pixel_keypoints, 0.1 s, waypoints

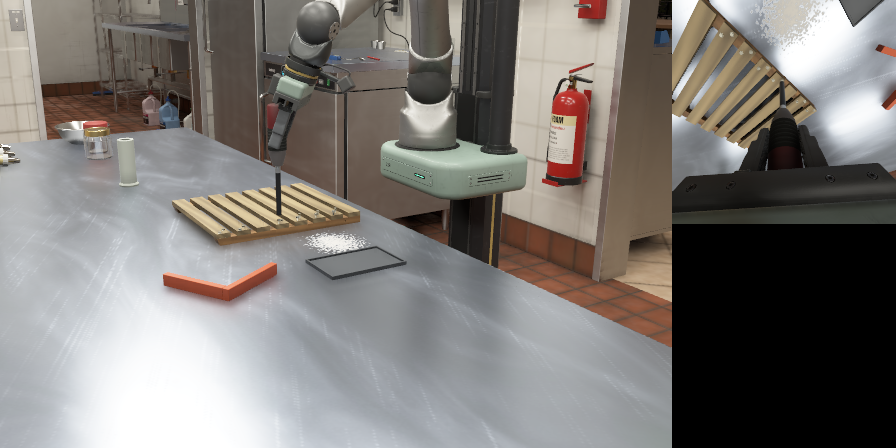R -108 -158 1399, -34 88 33, -17 29 -94, 35. Base. Camera 455, 0 -95 -30

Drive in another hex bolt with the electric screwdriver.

R462288500444375497438382504 B500499500
